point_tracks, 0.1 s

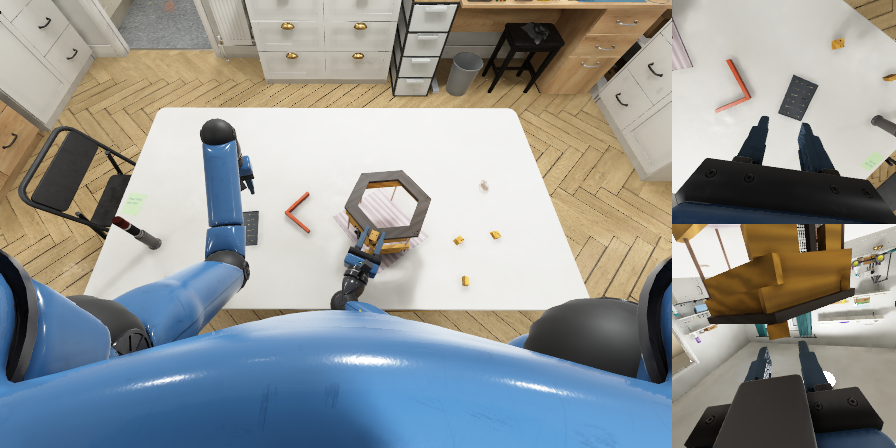R 114 30 806, 41 -82 40, -91 -37 17, 40. L -285 -103 831, -5 47 88, -96 22 -17, 42. Base. Head 0 64. Camera 975, 0 -44 -90
0: (358.2, 268.8, 0.758)
1: (383.0, 236.9, 0.801)
2: (363.9, 229.2, 0.811)
10: (230.6, 163.7, 0.725)
11: (231.7, 191.6, 0.826)
12: (252.3, 187.5, 0.836)
base: (0.000, 0.000, 0.000)
head: (0.001, 1.119)

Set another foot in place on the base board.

0: (360.5, 264.4, 0.732)
1: (386.3, 233.0, 0.779)
2: (367.2, 224.0, 0.786)
10: (230.5, 176.9, 0.740)
11: (230.5, 205.5, 0.834)
12: (248.3, 198.2, 0.853)
head: (0.004, 1.119)
